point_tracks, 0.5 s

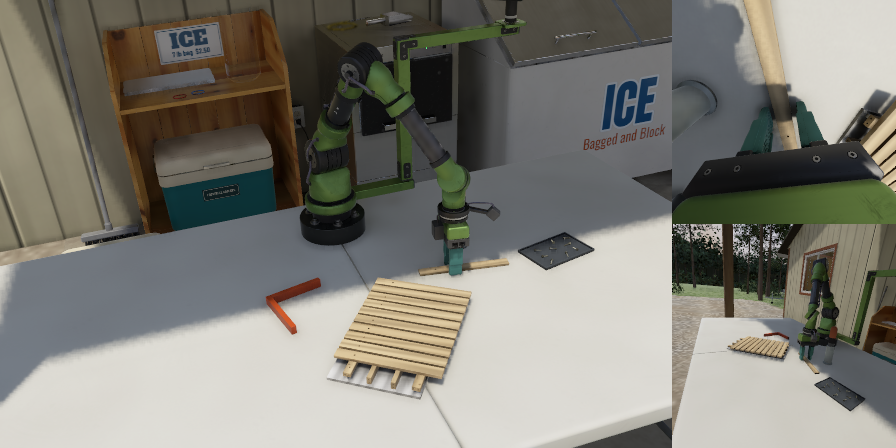R 269 93 1527, 8 87 48, 10 48 -87, 35. Camera 1622, -8 -87 -49
0: (452.3, 217.6, 1.469)
1: (448.8, 257.1, 1.551)
2: (454.9, 269.7, 1.503)

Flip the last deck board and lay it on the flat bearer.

0: (452.2, 218.9, 1.470)
1: (448.6, 258.3, 1.552)
2: (454.7, 271.0, 1.504)
